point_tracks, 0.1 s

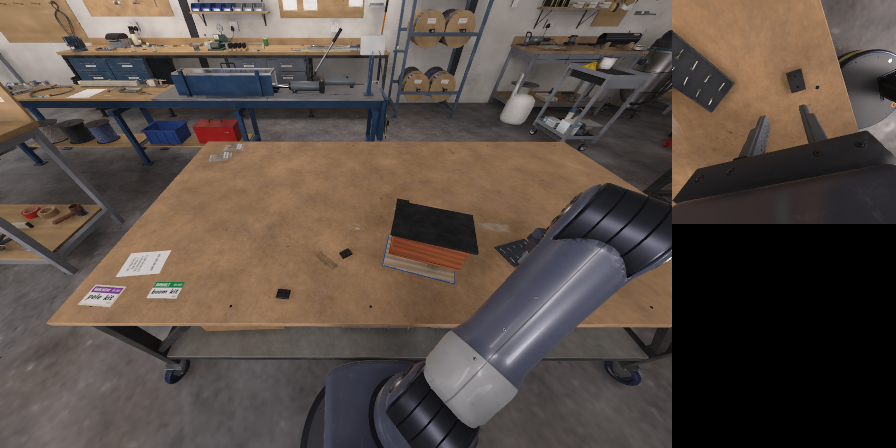R 583 134 684, -1 70 71, -20 70 -69, 45. Base. Head 0 45. Camera 698, 0 -70 -71
0: (553.6, 241.8, 0.599)
1: (521.9, 258.4, 0.707)
2: (530.0, 276.1, 0.662)
base: (0.000, 0.000, 0.000)
head: (-0.001, 0.792)

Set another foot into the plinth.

0: (555.7, 256.8, 0.604)
1: (523.8, 271.1, 0.711)
2: (532.2, 289.5, 0.667)
